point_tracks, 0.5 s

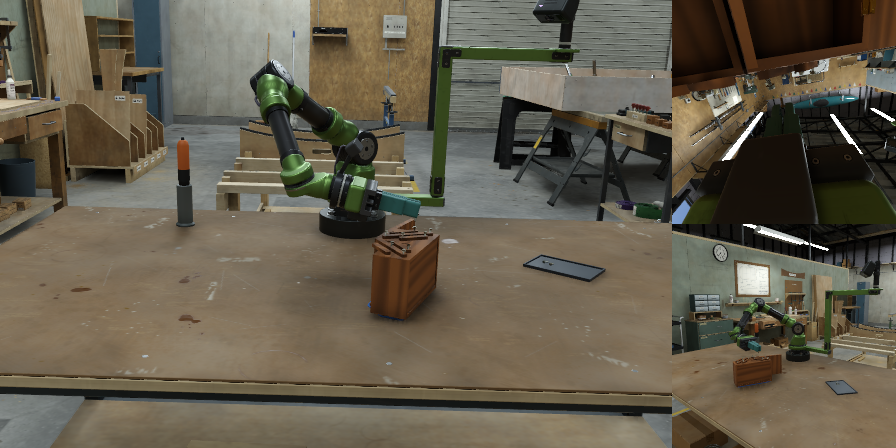R 142 -29 1260, 97 24 -3, 10 -25 96, 6. Camera 473, 3 -96 -26
0: (349.0, 191.4, 1.265)
1: (411.8, 208.7, 1.248)
2: (411.7, 205.5, 1.273)

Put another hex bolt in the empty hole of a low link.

0: (324.1, 212.9, 1.238)
1: (389.8, 218.6, 1.242)
2: (388.0, 215.9, 1.261)
